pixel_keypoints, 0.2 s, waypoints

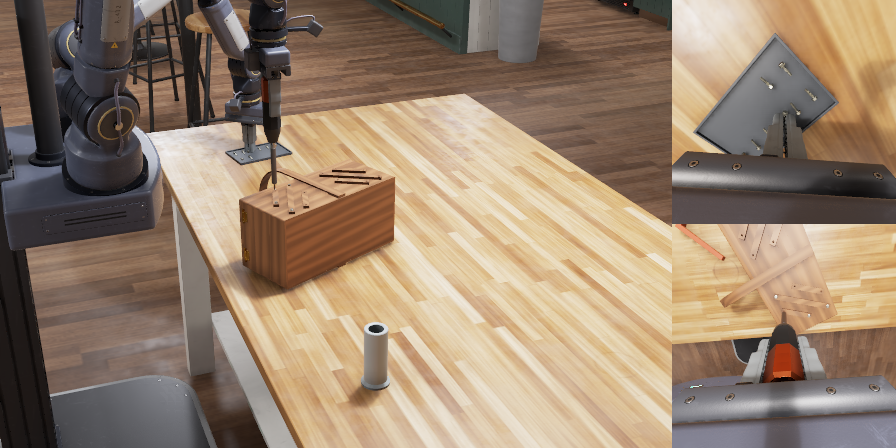R -121 -221 1790, 1 90 43, 34 41 -85, 32. L -224 -200 2473, 1 90 44, -94 -14 32, 2. Base. Camera 1673, -1 -90 -44

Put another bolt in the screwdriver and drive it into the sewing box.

R433230500434321492437325507 L411321500411385500417386501 B500500500
